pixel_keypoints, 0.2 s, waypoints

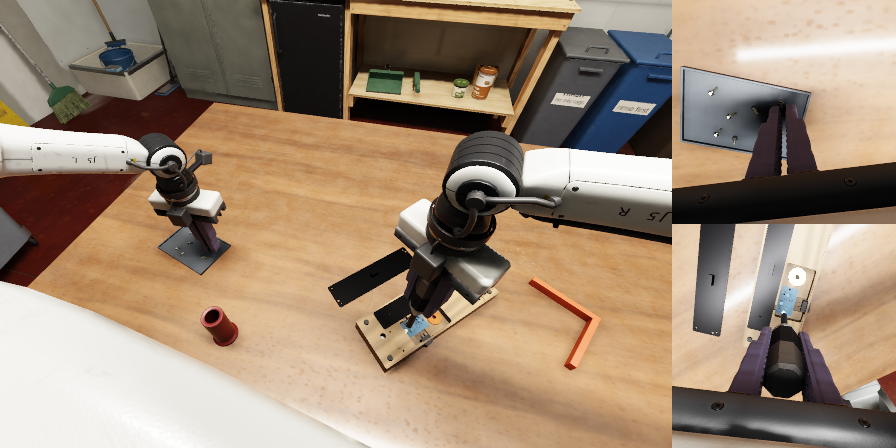R 136 120 473, 0 64 76, 60 61 -52, 30. L -294 50 700, 0 64 77, 98 14 -12, 6. Base. Head 23 50. Camera 591, 0 -64 -77

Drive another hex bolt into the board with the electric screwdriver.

R604547498574597493594625504 L357482510382533508369531510 E500500
